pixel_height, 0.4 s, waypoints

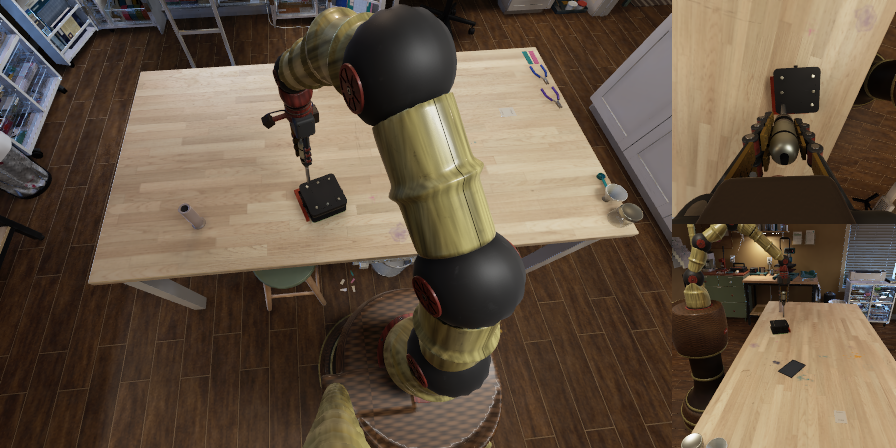R -90 727 559, 0 100 -1, 39 -1 -92, 32. Base. Camera 979, 0 91 42, 100 0 0

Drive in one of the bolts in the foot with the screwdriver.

R304154249500500500468 B500500500
